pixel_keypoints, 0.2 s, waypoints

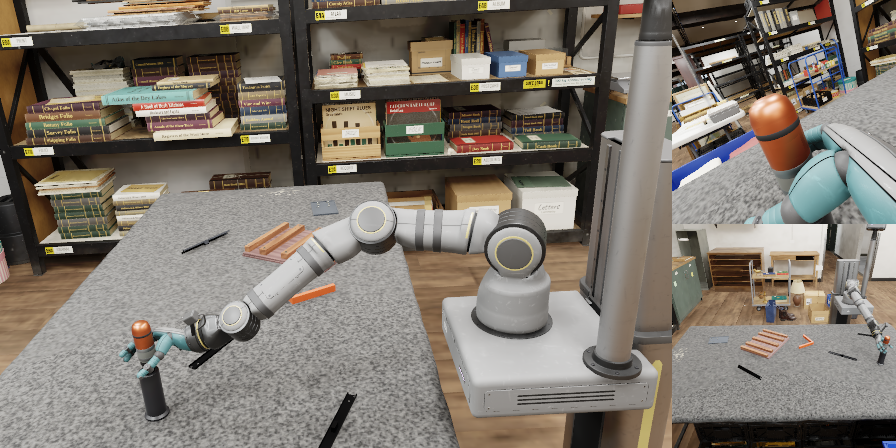R -383 265 1079, -69 63 -37, -64 -27 72, 70, tips 13 -2 105, 18 81 105, 3 80 105. Base. Camera 743, -6 -93 -36

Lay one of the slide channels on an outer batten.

R375613527339691527319661529t500500500i500500500m500500500 B500500500
